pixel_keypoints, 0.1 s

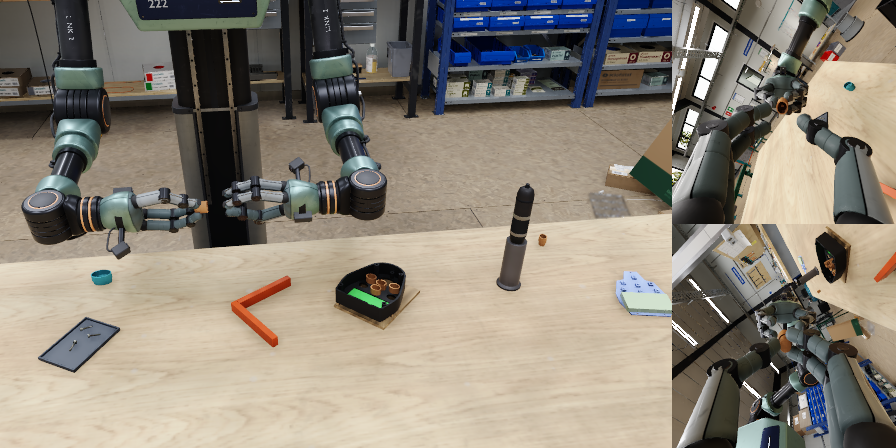R -245 -28 1008, 99 -7 12, -7 48 87, 5, tips 0 -12 145, 12 10 146, -12 10 147. L -177 -33 1019, -99 8 -11, -6 48 88, 28, tips 0 23 146, 12 -21 147, -12 -22 147. Base. Camera 720, 0 -85 -52

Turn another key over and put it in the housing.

R289481502360469504362478499t500506498i500496499m500495498 L464462500397480498394461503t500499500i500500500m500501500 B500500500
